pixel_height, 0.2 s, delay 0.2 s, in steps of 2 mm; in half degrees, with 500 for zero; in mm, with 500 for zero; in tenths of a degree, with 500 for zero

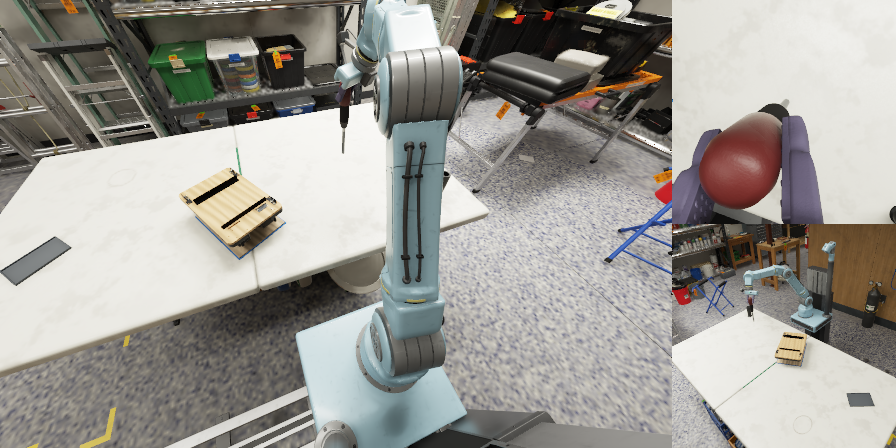R 36 272 704, -36 88 31, 64 0 77, 34. Base. Camera 625, 0 78 62, 100 0 0

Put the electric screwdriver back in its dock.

R383093177500500500491 B500500500
